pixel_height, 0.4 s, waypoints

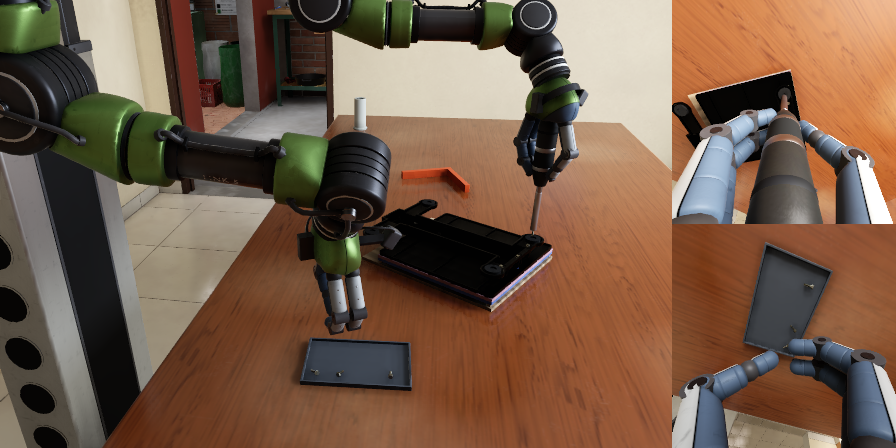R -7 430 616, 0 100 -1, 32 -1 -95, 10, tips 0 -14 130, 12 13 131, -12 13 131. L 347 327 906, -1 100 -1, 48 0 -88, 20, tips 0 21 145, 12 -16 146, -12 -15 145. Base. Camera 511, -1 42 91, 100 2 0

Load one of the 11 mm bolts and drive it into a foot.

R335319081500500500501t500500500i500500500m500500500 L541169182500500500486t500469485i500526488m500523488 B500500500
